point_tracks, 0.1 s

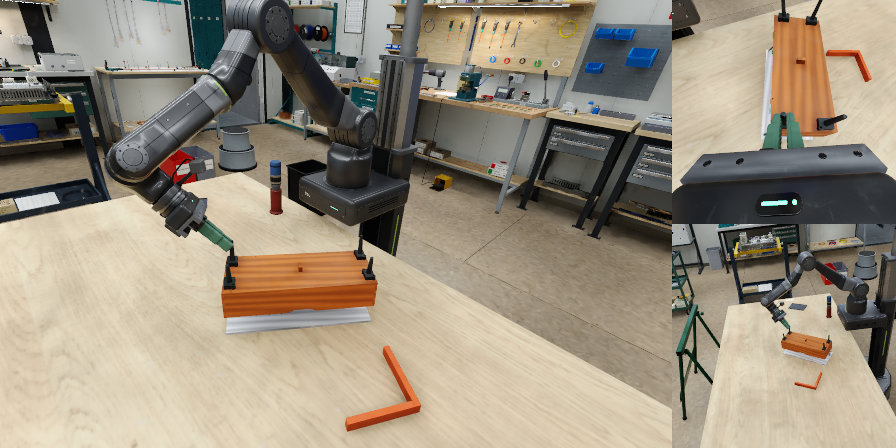R -230 41 711, 66 64 40, 25 32 -92, 7. Base. Camera 552, 7 -88 -48
0: (176.7, 204.4, 0.663)
1: (225.3, 240.1, 0.723)
2: (224.7, 244.8, 0.699)
base: (0.000, 0.000, 0.000)

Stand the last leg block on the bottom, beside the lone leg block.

0: (177.2, 205.2, 0.664)
1: (225.9, 239.0, 0.734)
2: (224.8, 247.5, 0.690)
